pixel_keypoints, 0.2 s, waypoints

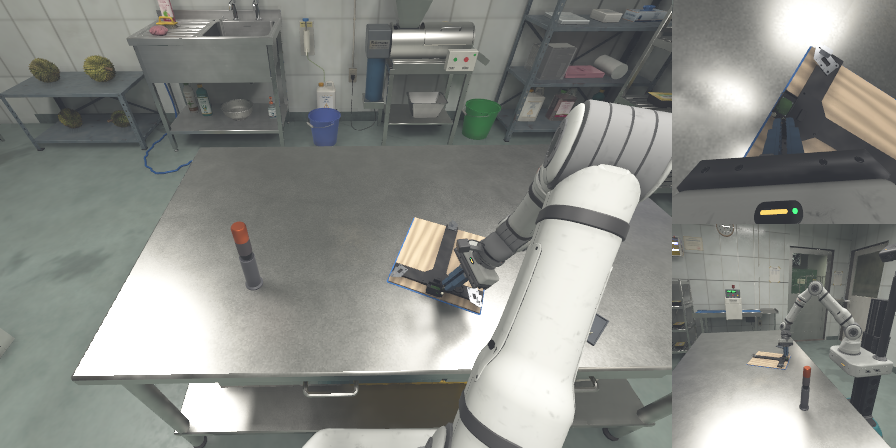R 293 156 838, -44 62 65, -17 -77 62, 6. Base. Head 0 43. Camera 731, 0 -73 -69

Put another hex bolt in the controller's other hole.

R645551502612594504609584499 B500500500
